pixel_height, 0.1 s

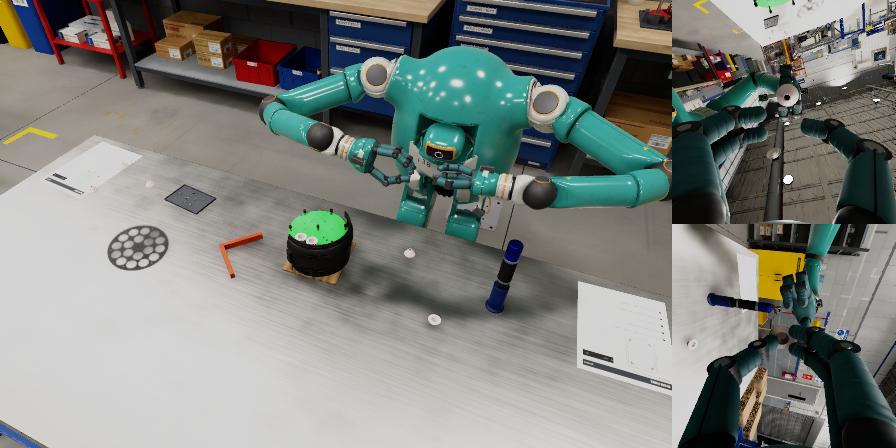R 167 677 933, 90 18 -41, 23 -97 7, 10, tips 0 -15 146, 12 13 147, -12 13 148. L 231 669 913, -91 7 40, -40 -34 -85, 33, tips 0 25 129, 12 -25 130, -12 -24 130. Base. Camera 1007, 0 67 74, 100 1 0

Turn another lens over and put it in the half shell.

R392179308490496529490t500506498i500496499m500493497 L453175346490500478499t500500500i500500500m500499500 B500500500
